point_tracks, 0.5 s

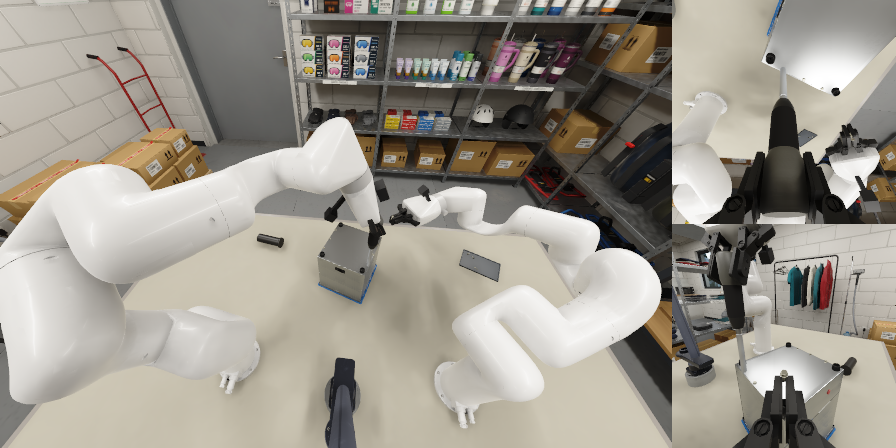R 208 -18 762, -91 31 -25, -40 -67 63, 2. L 105 -1 583, 42 61 67, -3 -73 68, 34. Camera 1568, 0 -68 -73
0: (424.7, 207.2, 0.793)
1: (397.9, 219.8, 0.755)
2: (394.1, 215.5, 0.769)
10: (359.2, 190.1, 0.503)
11: (373.8, 215.4, 0.601)
12: (376.9, 230.5, 0.565)

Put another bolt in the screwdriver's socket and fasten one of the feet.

0: (400.7, 217.4, 0.771)
1: (371.9, 230.8, 0.734)
2: (368.6, 226.3, 0.748)
10: (356.3, 171.5, 0.484)
11: (372.3, 202.6, 0.578)
12: (374.6, 213.4, 0.551)
